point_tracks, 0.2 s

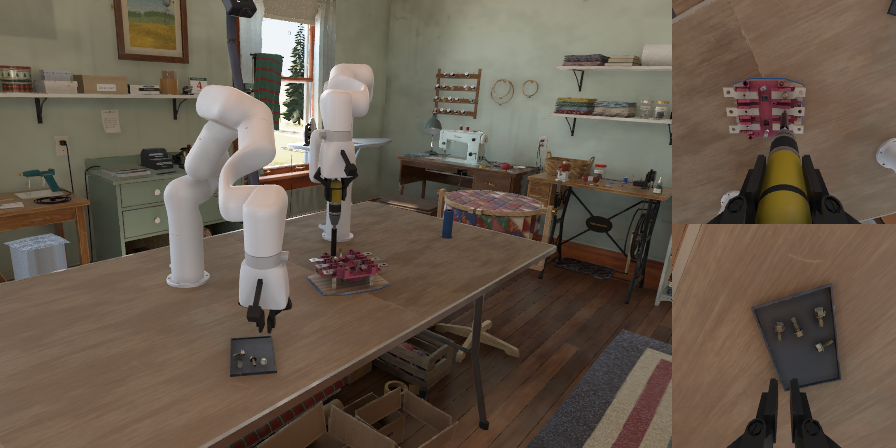R -154 211 1059, -3 91 42, -100 -7 6, 12. L -1 -92 1397, -3 96 29, -91 9 -40, 35. Camera 1345, 3 -96 -28
0: (263.2, 271.9, 1.008)
1: (272.1, 319.7, 1.058)
2: (257.7, 318.6, 1.060)
10: (336.0, 149.7, 1.362)
11: (325.8, 191.8, 1.386)
12: (343.3, 190.6, 1.408)

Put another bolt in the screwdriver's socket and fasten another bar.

0: (262.5, 284.0, 0.992)
1: (271.9, 332.1, 1.041)
2: (257.2, 331.0, 1.043)
10: (336.0, 149.3, 1.361)
11: (328.2, 191.3, 1.389)
12: (340.9, 190.4, 1.404)
